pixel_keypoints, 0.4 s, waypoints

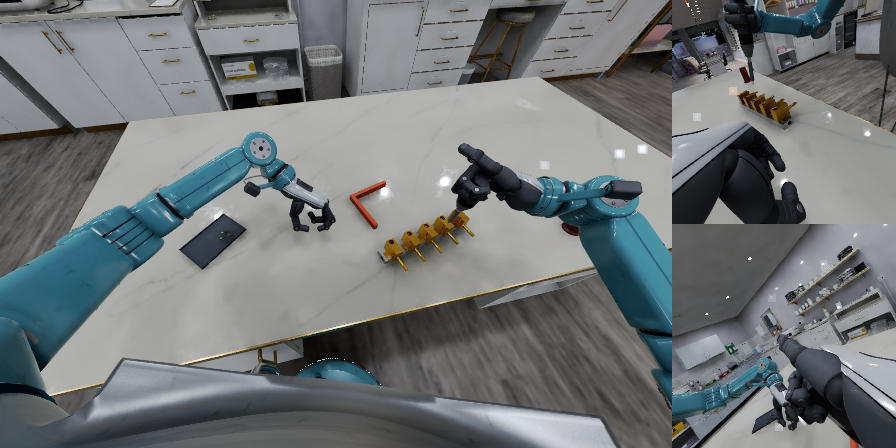R 188 -41 370, -90 44 -6, -43 -82 37, 0, tips 64 96 79, 22 32 65, 5 29 64. L -56 20 558, 1 86 51, -100 4 -6, 8, tips 18 -30 106, 18 -64 108, 6 -43 74. Base. Camera 533, 0 -57 -82

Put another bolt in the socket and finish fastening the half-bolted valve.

R655443611602492616596479614t500500500i500504495m500506493 L473439500469508500483507501t500500500i500500500m500500500 B500500500
